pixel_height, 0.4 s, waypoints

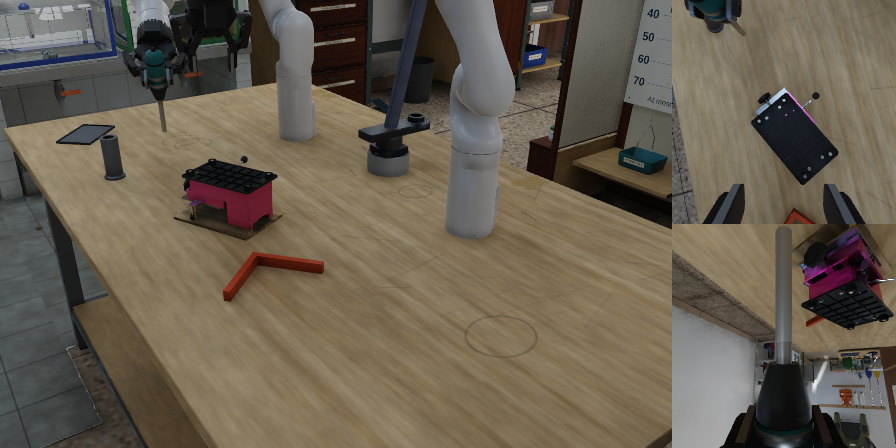R -363 327 1294, 20 42 -89, 97 0 23, 36. L -215 255 1124, -9 97 23, 95 1 33, 57. Camera 586, 0 46 89, 100 0 0

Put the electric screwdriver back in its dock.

R106066259472531498490 L268094304481500493500
